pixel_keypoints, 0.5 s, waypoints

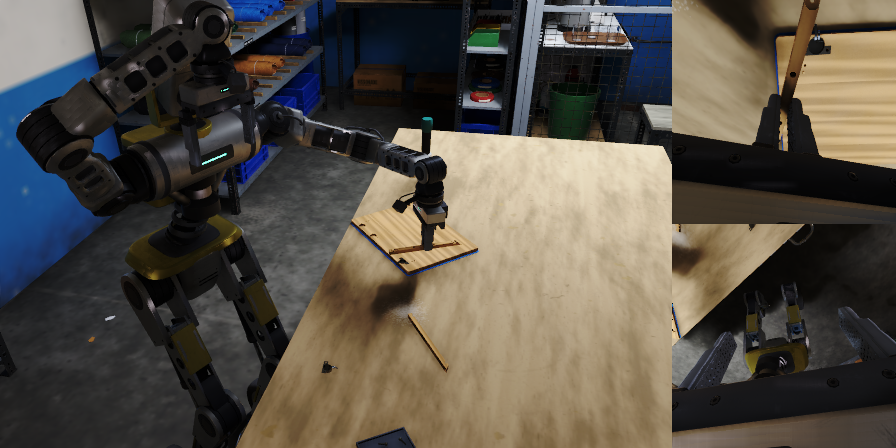R -196 -134 1017, 3 86 51, -65 40 -64, 110. L 233 51 1492, 4 86 51, -20 -49 85, 9. Base. Camera 888, -4 -86 -51

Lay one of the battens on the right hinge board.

R378283500415367500358403500 L589458534585515530590520536 B500500500
